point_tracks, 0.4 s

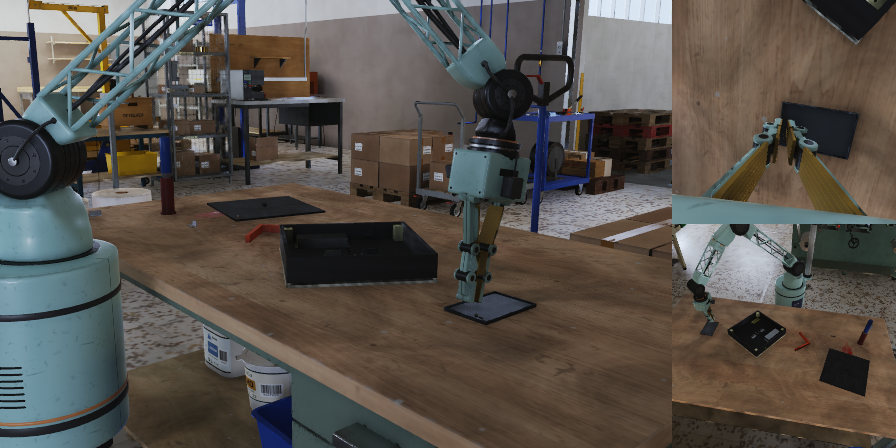R 239 114 1179, -14 98 11, 76 4 65, 10. Base. Camera 419, 0 -98 -22
0: (480.9, 220.8, 1.166)
1: (464.6, 287.9, 1.169)
2: (475.3, 287.4, 1.188)
base: (0.000, 0.000, 0.000)

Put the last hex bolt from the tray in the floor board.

0: (486.6, 228.8, 1.157)
1: (470.1, 296.3, 1.160)
2: (480.9, 295.7, 1.180)
